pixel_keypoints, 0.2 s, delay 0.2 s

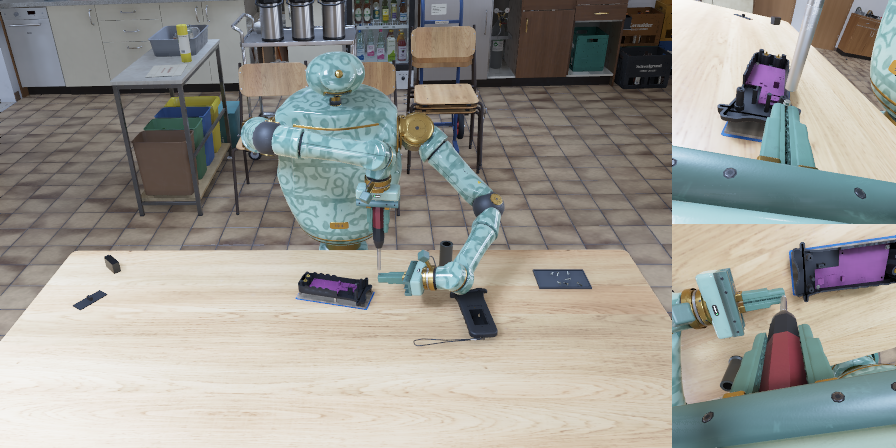R 115 8 1720, 5 86 51, -98 -6 19, 30. L 132 151 1799, -93 3 36, 31 -47 83, 2. Base. Camera 1078, -4 -87 -48

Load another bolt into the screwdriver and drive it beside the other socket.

R541447501544506503537505499 L587579500546576498544581502 B500500500
